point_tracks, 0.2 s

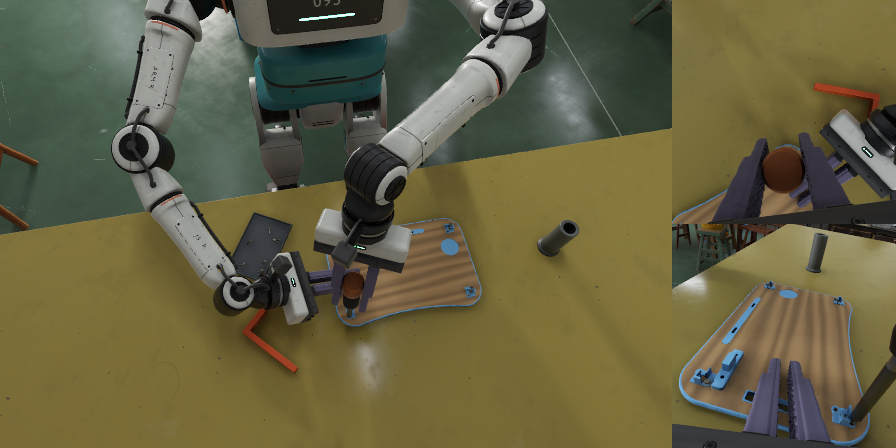R 38 112 884, 84 -6 54, 33 85 -42, 9. L 23 123 700, -10 71 69, -96 -24 11, 35. Base. Camera 871, 0 -44 -90
0: (302.5, 284.7, 0.819)
1: (350.7, 270.6, 0.890)
2: (355.6, 283.4, 0.878)
10: (359.1, 249.2, 0.616)
11: (333.3, 293.5, 0.703)
12: (365.3, 302.3, 0.696)
base: (0.000, 0.000, 0.000)

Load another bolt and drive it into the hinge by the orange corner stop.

0: (302.5, 284.8, 0.822)
1: (350.3, 270.9, 0.894)
2: (355.1, 283.7, 0.882)
10: (359.1, 250.1, 0.617)
11: (336.2, 295.1, 0.703)
12: (362.4, 302.2, 0.697)
